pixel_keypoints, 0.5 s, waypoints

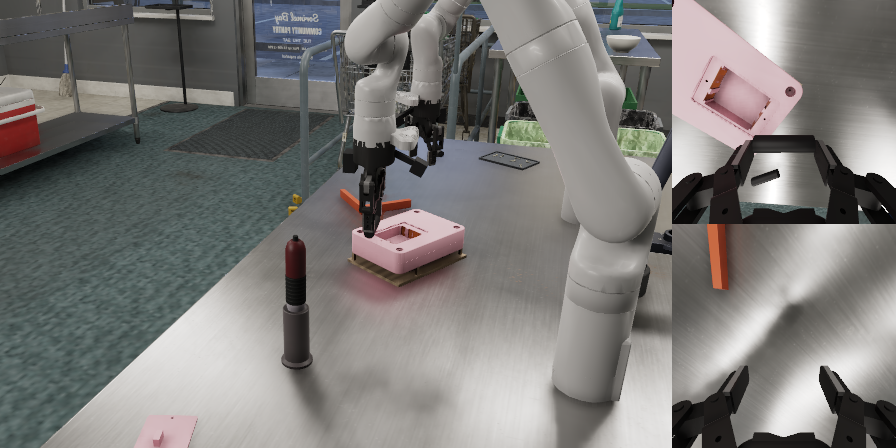R 219 -176 1658, -1 92 39, -46 -35 82, 76. L 67 -17 1201, 0 92 40, -23 38 -89, 66. Camera 579, 0 -92 -39

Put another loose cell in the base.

R596313563603386560583371563 L549382531536483537557464523
